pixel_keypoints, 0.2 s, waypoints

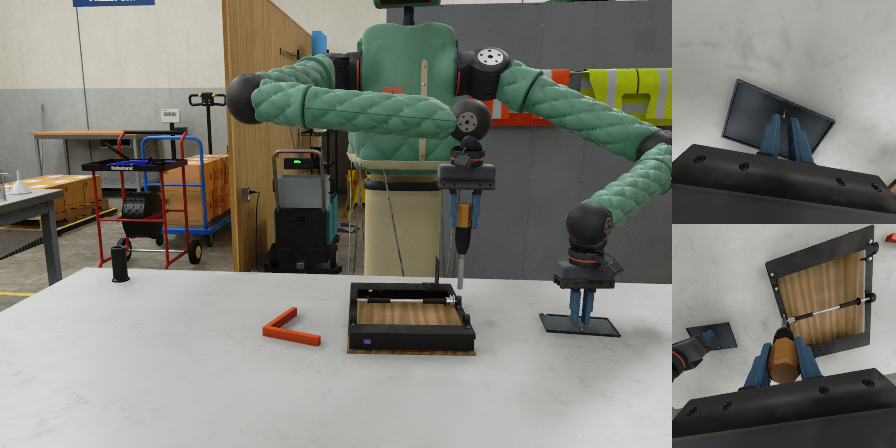R 267 -3 1136, 0 97 23, -100 -2 10, 31. L 526 202 1171, 1 98 20, -100 1 0, 13. Camera 475, 0 -98 -21

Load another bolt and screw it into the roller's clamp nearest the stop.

R629410500636496500615496499 L746561499736641499747641500
